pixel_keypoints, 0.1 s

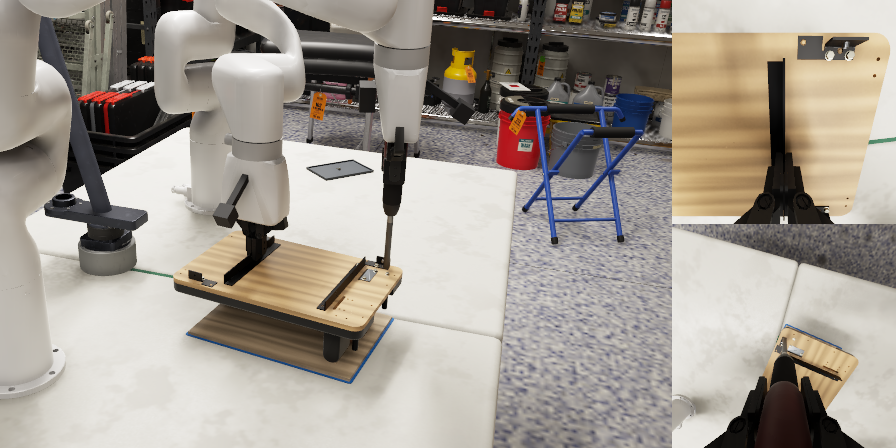R 85 -91 1033, -3 87 49, 0 49 -87, 34. L -127 30 1118, -6 91 40, -92 -20 33, 1. Camera 610, 5 -91 -40

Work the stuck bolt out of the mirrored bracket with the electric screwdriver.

R562289501556403486557411514 L421420500416525499425528500
